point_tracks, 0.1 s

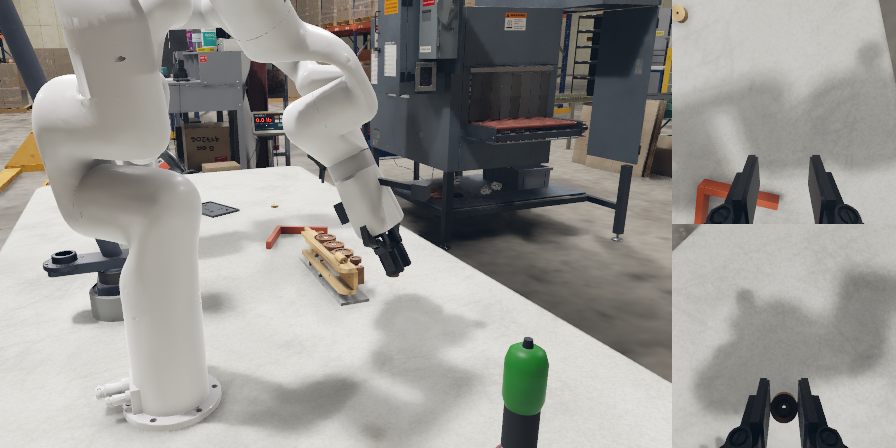R 95 54 928, 42 91 5, -47 26 -84, 22. L -11 -135 1514, -9 88 47, 99 5 9, 40. Camera 1201, -1 -96 -29
0: (362.0, 189.2, 0.922)
1: (397.5, 251.7, 0.946)
2: (387.8, 259.7, 0.910)
10: (335.0, 129.9, 1.457)
11: (342.0, 173.4, 1.516)
12: (319.8, 172.0, 1.511)

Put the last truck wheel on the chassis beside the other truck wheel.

0: (340.9, 179.7, 0.960)
1: (375.9, 239.1, 0.986)
2: (368.7, 245.8, 0.953)
10: (324.9, 128.8, 1.497)
11: (329.8, 170.2, 1.565)
12: (306.9, 169.1, 1.547)
